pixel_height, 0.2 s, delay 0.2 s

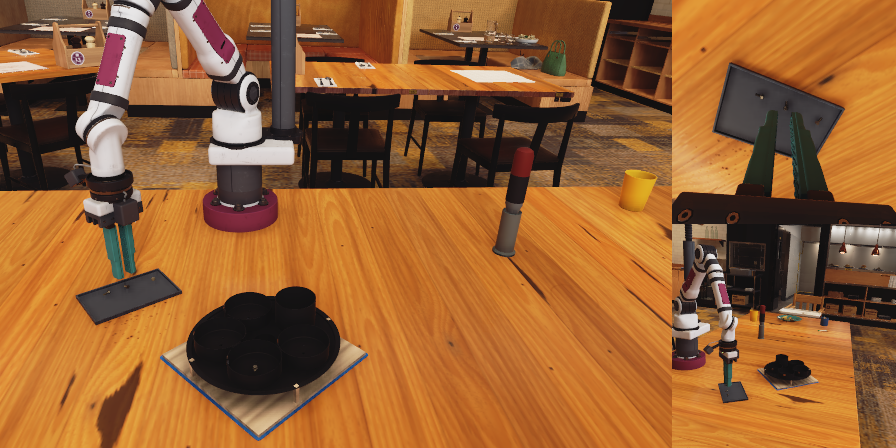R -346 473 762, 0 100 -1, 53 1 85, 13. Camera 519, 2 44 90, 100 -4 0

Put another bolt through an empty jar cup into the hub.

R124274031500499500500
